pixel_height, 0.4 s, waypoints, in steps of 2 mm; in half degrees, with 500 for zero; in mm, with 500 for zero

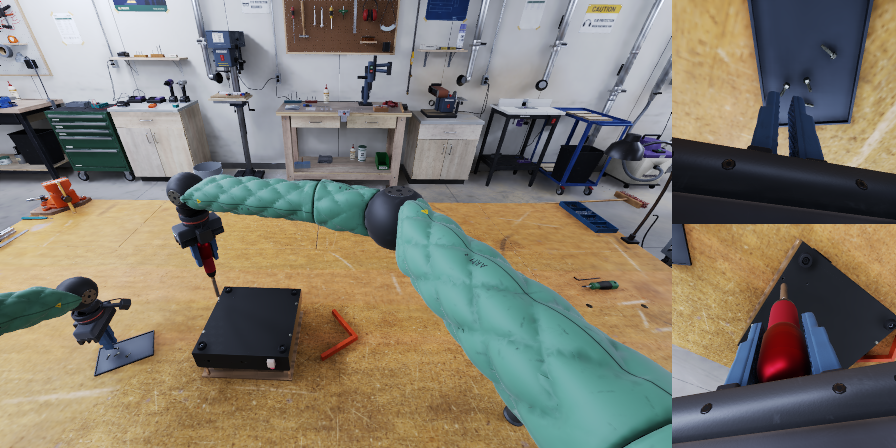R -355 521 625, 0 100 -1, 71 1 70, 35. L -671 776 536, 0 100 0, 18 0 -98, 10. Camera 1572, 0 54 84, 100 -1 0

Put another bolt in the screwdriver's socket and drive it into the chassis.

R206257526501499500490 L110343396500500501500
